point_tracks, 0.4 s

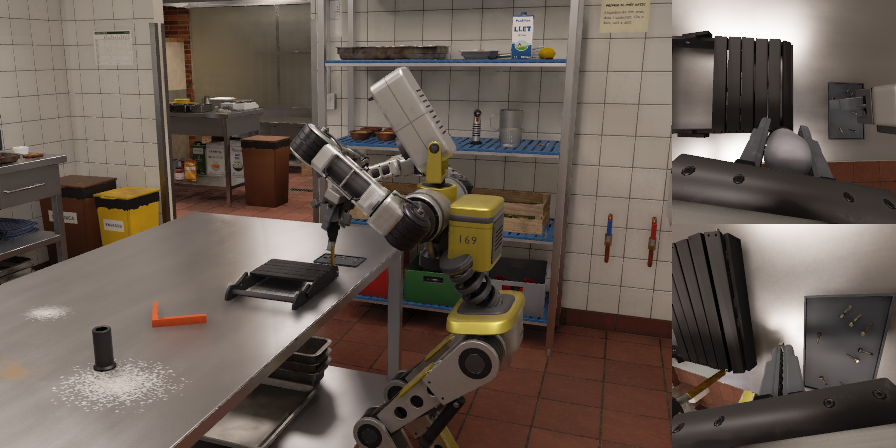R -16 74 2160, -19 97 -12, 17 15 97, 2. L -18 0 2006, -35 83 44, 55 -20 81, 34. Base. Camera 653, -1 -97 -24
0: (337.3, 209.3, 2.174)
1: (329.3, 246.0, 2.149)
2: (330.5, 246.8, 2.170)
10: (343.4, 188.3, 1.953)
11: (334.0, 221.3, 2.028)
12: (323.5, 225.0, 1.984)
base: (0.000, 0.000, 0.000)

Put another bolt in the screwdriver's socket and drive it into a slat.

0: (332.6, 210.9, 2.189)
1: (321.7, 242.6, 2.130)
2: (318.4, 243.8, 2.147)
10: (343.5, 188.5, 1.953)
11: (333.1, 221.8, 2.024)
12: (324.6, 224.8, 1.988)
